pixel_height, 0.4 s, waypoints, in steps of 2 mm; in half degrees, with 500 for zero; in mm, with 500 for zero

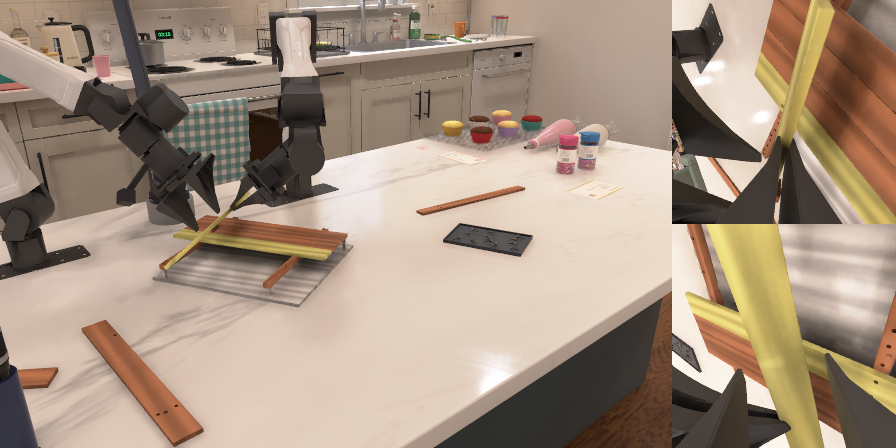R -240 351 930, 64 77 0, -76 63 16, 54. L -194 354 997, -78 62 -10, 63 76 -14, 5. Camera 1209, -1 37 93, 100 3 0

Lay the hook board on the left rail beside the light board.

R207220425499499502500 L235204427500500500495
